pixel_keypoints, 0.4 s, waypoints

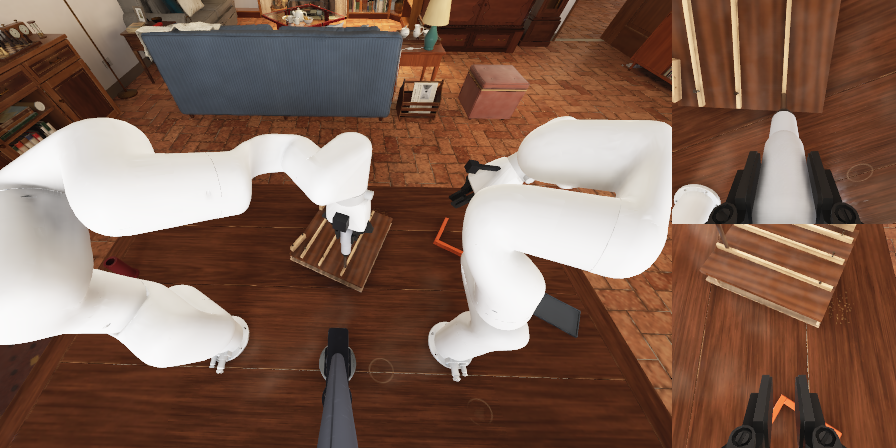R 370 -76 733, -64 44 63, 3 -81 59, 17. L 29 23 652, 1 59 81, 92 31 -23, 34. Camera 799, 0 -59 -81

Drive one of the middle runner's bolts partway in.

R665427500 L511464489513511497506507485
